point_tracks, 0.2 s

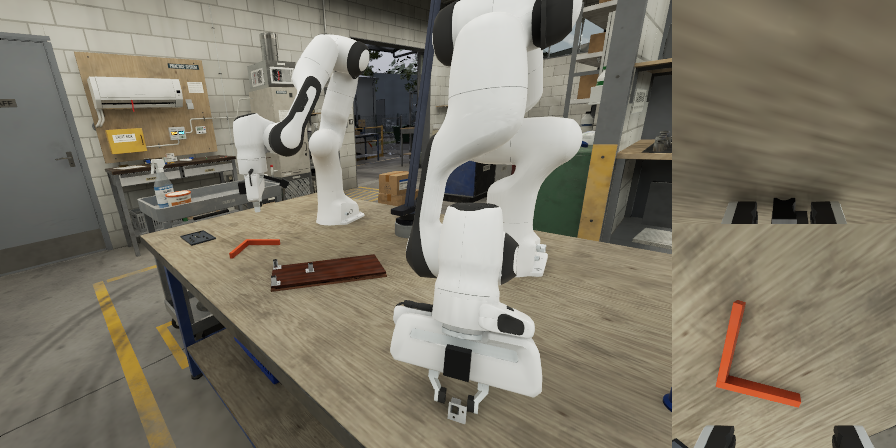R -256 -61 1052, 7 95 30, 14 29 -95, 55. L 175 252 463, -10 99 -4, 89 8 -44, 30. Camera 1168, -7 -95 -30
0: (252.2, 168.1, 1.017)
1: (258.5, 202.0, 1.088)
2: (256.4, 207.2, 1.016)
10: (462.8, 313.5, 0.467)
11: (474.1, 402.0, 0.452)
12: (437.6, 391.0, 0.474)

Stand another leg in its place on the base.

0: (254.4, 165.2, 1.056)
1: (260.3, 197.9, 1.128)
2: (258.4, 202.9, 1.057)
10: (462.8, 313.4, 0.468)
11: (474.1, 401.8, 0.452)
12: (437.5, 390.8, 0.474)
